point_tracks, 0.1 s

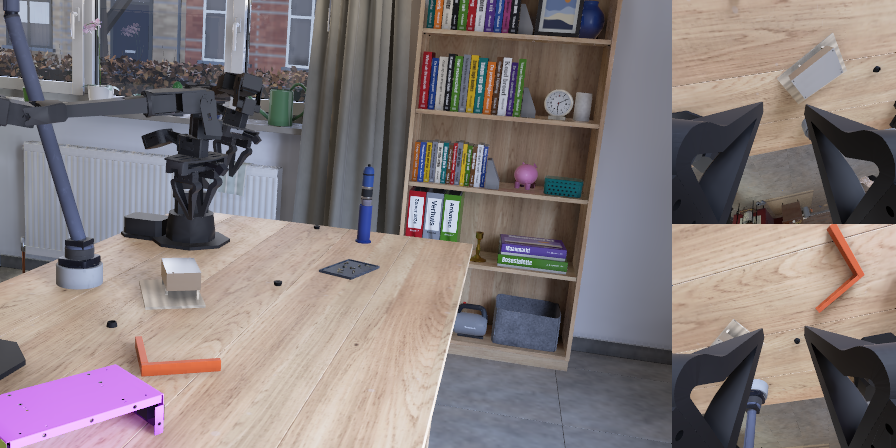R -259 -23 1384, -12 97 23, -38 17 -91, 37. L -248 -121 1714, -28 95 12, -37 1 -93, 38. Camera 1298, 7 -97 -22
0: (198.7, 145.5, 1.357)
1: (202.0, 208.0, 1.410)
2: (184.9, 212.8, 1.358)
10: (239.4, 118.3, 1.699)
11: (218.9, 169.0, 1.687)
12: (231.7, 170.3, 1.741)

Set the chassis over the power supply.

0: (195.9, 154.7, 1.309)
1: (200.0, 218.7, 1.363)
2: (178.9, 223.7, 1.314)
10: (235.8, 128.4, 1.682)
11: (208.2, 176.0, 1.663)
12: (222.9, 180.5, 1.715)
